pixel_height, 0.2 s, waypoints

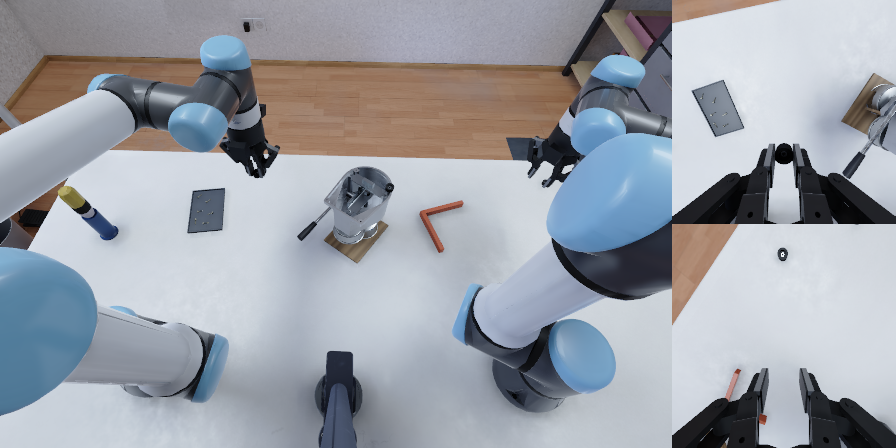R 511 674 569, -1 100 -1, 65 -1 -76, 35. L -187 622 548, -2 100 1, 98 2 -20, 19. Camera 850, 0 85 53, 100 0 0

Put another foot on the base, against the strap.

R555176157501507499500 L272170238499495499492
